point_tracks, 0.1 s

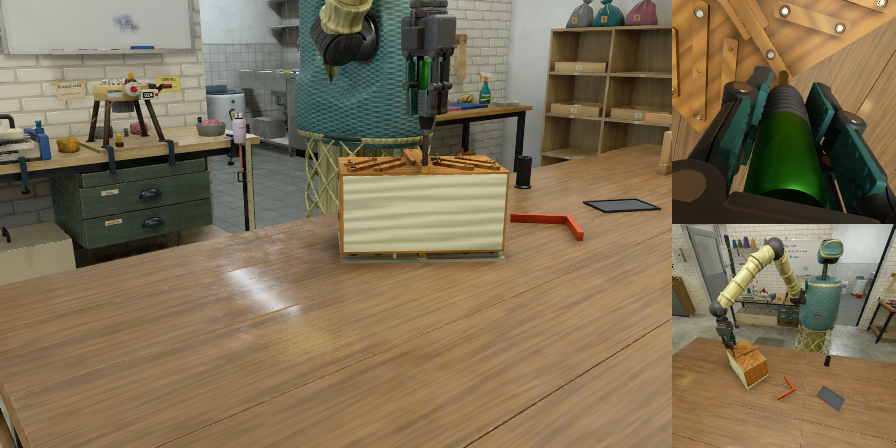R 160 -211 1037, 3 95 31, 68 21 -70, 29. Base. Camera 387, -1 -96 -29
0: (427.1, 31.4, 0.999)
1: (414.9, 102.2, 1.054)
2: (437.0, 104.0, 1.019)
base: (0.000, 0.000, 0.000)

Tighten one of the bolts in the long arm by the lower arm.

0: (426.8, 34.7, 1.001)
1: (420.9, 105.8, 1.046)
2: (430.3, 106.6, 1.031)
